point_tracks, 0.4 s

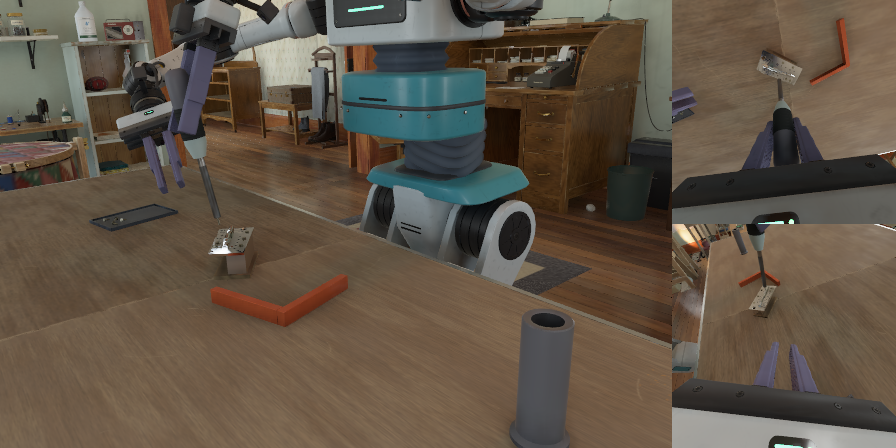R -303 -76 1031, 35 83 -43, -93 34 -10, 21. L -218 -141 802, -23 97 3, 55 15 -82, 34. Base. Camera 323, -5 -95 -30
0: (156.0, 131.7, 1.083)
1: (180.6, 177.7, 1.033)
2: (159.2, 185.2, 1.029)
10: (201.0, 41.3, 0.798)
11: (188.6, 124.0, 0.779)
12: (176.1, 123.7, 0.824)
base: (0.000, 0.000, 0.000)

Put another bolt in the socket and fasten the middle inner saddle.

0: (125.6, 123.0, 1.073)
1: (148.0, 180.3, 1.056)
2: (126.8, 186.3, 1.064)
10: (196.3, 51.0, 0.794)
11: (181.5, 134.4, 0.787)
12: (176.5, 134.4, 0.803)
